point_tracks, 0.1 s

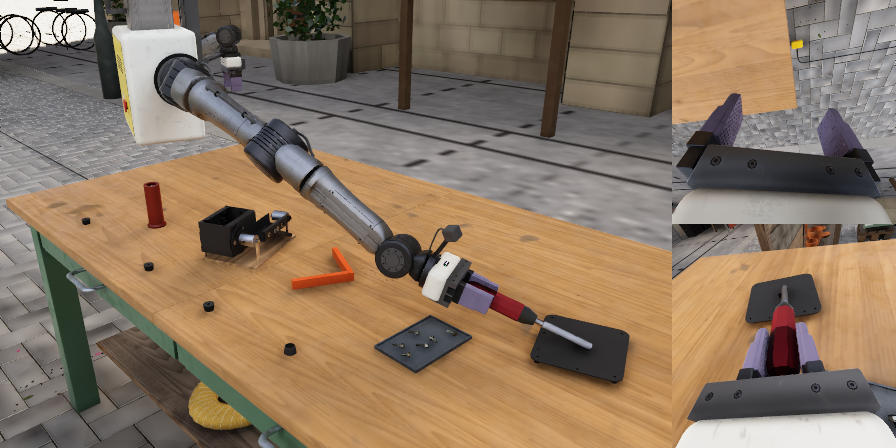R 265 129 1059, 86 41 -30, -45 36 -81, 30. L -373 -500 2168, 2 92 39, -39 -35 85, 94. Base. Camera 1363, -2 -92 -39
0: (423.7, 267.0, 1.095)
1: (488.9, 289.8, 1.079)
2: (481.8, 302.9, 1.038)
10: (229.1, 50.4, 2.121)
11: (228.1, 82.2, 2.216)
12: (235.9, 87.3, 2.119)
base: (0.000, 0.000, 0.000)

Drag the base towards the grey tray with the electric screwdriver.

0: (424.8, 265.1, 1.099)
1: (488.2, 289.8, 1.076)
2: (486.0, 295.1, 1.059)
10: (229.3, 50.3, 2.121)
11: (228.3, 82.2, 2.216)
12: (236.1, 87.2, 2.120)
